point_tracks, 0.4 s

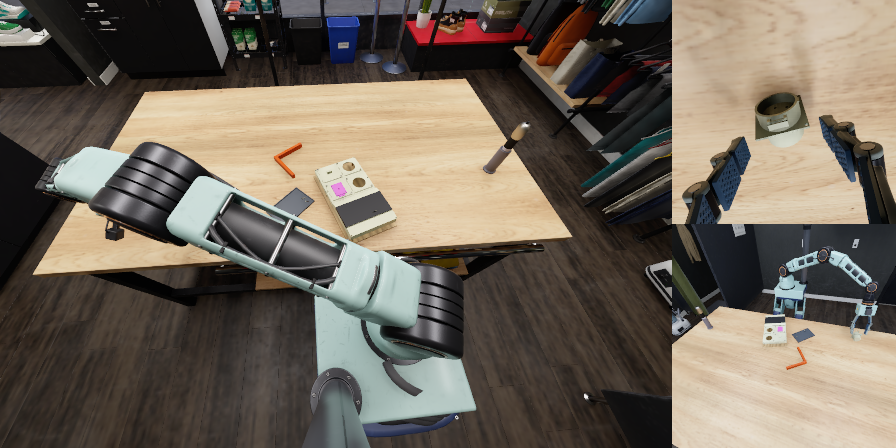R -522 -19 694, -8 22 97, -96 23 -13, 78. Base. Camera 1427, 0 -50 -87
0: (136.4, 205.5, 0.578)
1: (183.3, 213.3, 0.701)
2: (149.7, 220.5, 0.688)
base: (0.000, 0.000, 0.000)

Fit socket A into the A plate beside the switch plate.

0: (143.4, 209.5, 0.598)
1: (187.8, 216.3, 0.721)
2: (155.2, 223.4, 0.708)
